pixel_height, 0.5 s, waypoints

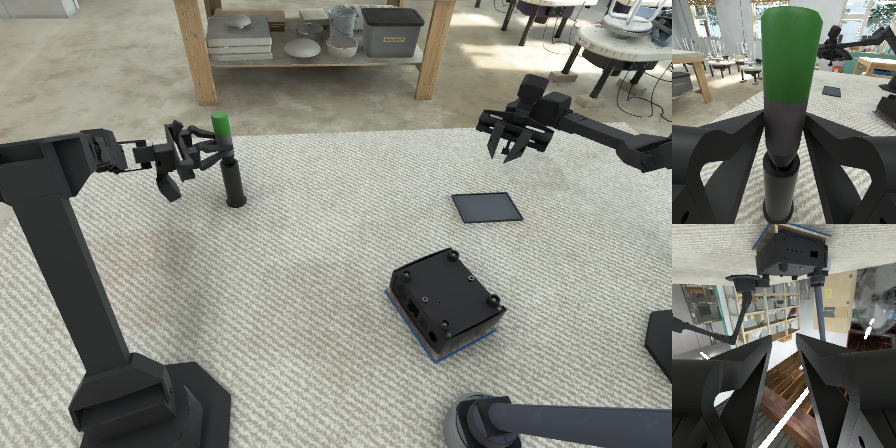R 357 443 625, -53 9 -85, 85 0 -53, 22. L -210 464 652, 88 13 46, 46 0 -89, 32. Camera 625, 3 73 68, 100 -5 0

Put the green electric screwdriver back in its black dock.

R500154182500500500499 L224148152500500500496
